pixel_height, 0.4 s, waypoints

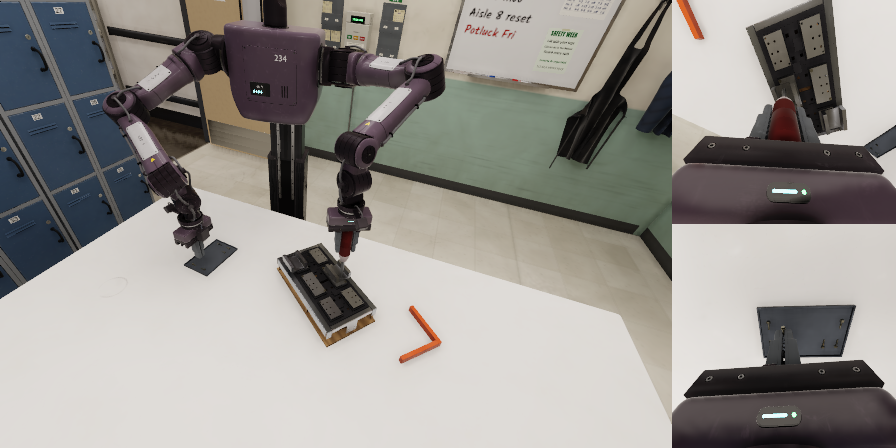R -381 713 721, 0 100 0, 37 0 93, 2. L 74 564 630, 0 100 -1, -99 0 -16, 33. Base. Camera 753, 5 61 79, 100 -9 0

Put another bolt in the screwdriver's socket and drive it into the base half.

R199252041500500500498 L344247185501500500490 B500500500
